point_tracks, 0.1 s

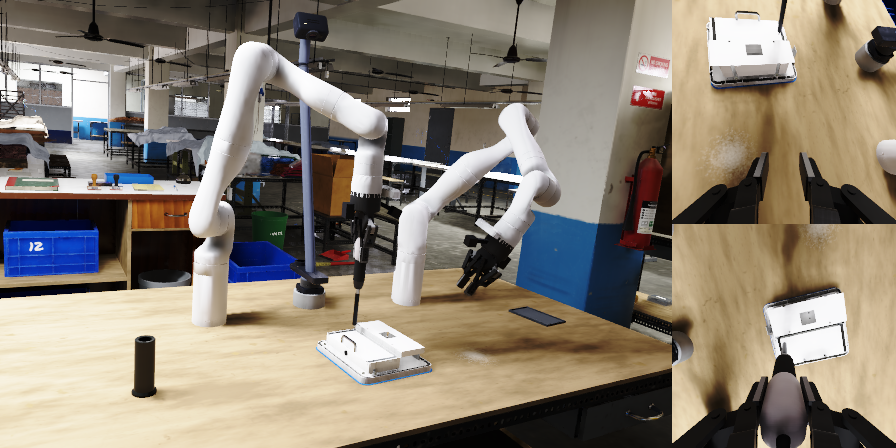R 62 66 1340, -8 98 19, 30 20 -93, 34. L 353 159 1448, -57 81 17, -29 -39 87, 33. Camera 551, 8 -98 -18
0: (364.4, 201.9, 1.318)
1: (356.4, 247.1, 1.366)
2: (364.0, 252.6, 1.315)
10: (495.0, 246.7, 1.428)
11: (462.2, 277.8, 1.471)
12: (472.4, 287.5, 1.424)

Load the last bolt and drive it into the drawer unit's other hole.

0: (364.3, 202.2, 1.319)
1: (358.8, 249.1, 1.351)
2: (361.6, 251.1, 1.332)
10: (491.3, 237.9, 1.420)
11: (465.5, 274.2, 1.466)
12: (478.6, 283.3, 1.418)
